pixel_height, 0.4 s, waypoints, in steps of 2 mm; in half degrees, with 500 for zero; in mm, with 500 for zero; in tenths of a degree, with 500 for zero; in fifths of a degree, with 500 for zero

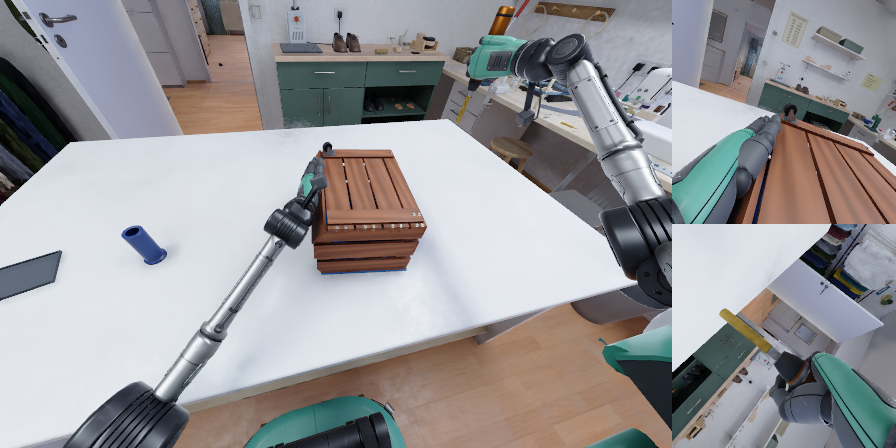R 370 130 689, 27 11 96, -96 14 26, 0, tips 34 64 102, 20 39 66, 6 38 66, -9 34 62, -22 32 59. L 18 367 462, 71 46 53, 50 20 -84, 29, tips 51 -105 74, 27 -144 96, 4 -154 102, -18 -145 98, -40 -123 85. Base. Head -14 37. Camera 1243, 3 74 68, 100 -4 0

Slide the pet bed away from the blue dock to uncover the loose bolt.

R477064556499501500500t500500500i501507491m500509492r498510492l501507489 L342188436501498500501t500500500i500500500m500500500r500499500l500500500 B500500500
